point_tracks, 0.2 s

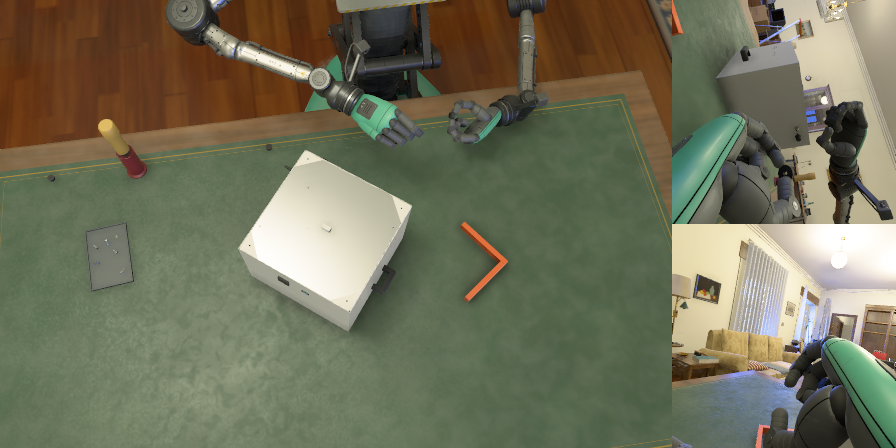R 167 -187 1222, 79 41 45, 31 36 -88, 13, tips 18 27 106, 17 66 108, 6 43 75, -10 40 66, -21 39 59. L 253 -245 1329, -89 -31 -33, 28 -95 13, 2, tips 17 -34 106, 18 -60 108, 7 -44 68, -10 -41 61, -21 -40 55. Base. Camera 1296, 0 -36 -93
0: (371.7, 103.0, 1.169)
1: (412.7, 130.6, 1.237)
2: (419.5, 134.2, 1.208)
3: (0.018, 0.027, 0.106)
4: (0.017, 0.066, 0.108)
5: (0.006, 0.043, 0.075)
6: (-0.010, 0.040, 0.066)
7: (-0.021, 0.039, 0.059)
10: (490.7, 133.0, 1.369)
11: (449.1, 109.2, 1.331)
12: (446.5, 118.5, 1.328)
13: (0.017, -0.034, 0.106)
14: (0.018, -0.060, 0.108)
15: (0.007, -0.044, 0.068)
16: (-0.010, -0.041, 0.061)
17: (-0.021, -0.040, 0.055)
base: (0.000, 0.000, 0.000)

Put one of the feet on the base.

0: (371.5, 104.7, 1.206)
1: (415.3, 126.7, 1.269)
2: (422.4, 128.0, 1.239)
5: (0.006, 0.044, 0.075)
6: (-0.010, 0.040, 0.065)
10: (490.7, 133.0, 1.369)
11: (448.9, 109.6, 1.330)
12: (446.6, 118.1, 1.328)
13: (0.017, -0.035, 0.106)
14: (0.018, -0.059, 0.107)
15: (0.006, -0.044, 0.069)
